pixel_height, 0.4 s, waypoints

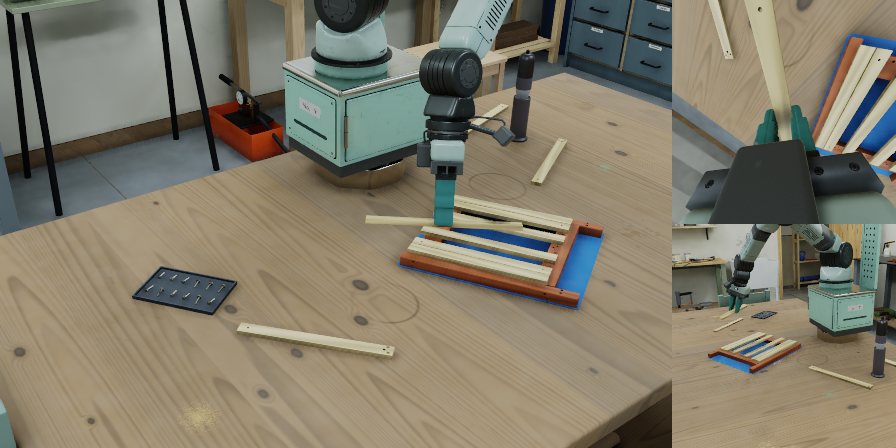R 171 626 1106, -2 95 -31, 10 31 95, 21. Camera 778, 0 50 87, 100 0 0

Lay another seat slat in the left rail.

R477221095526527496479
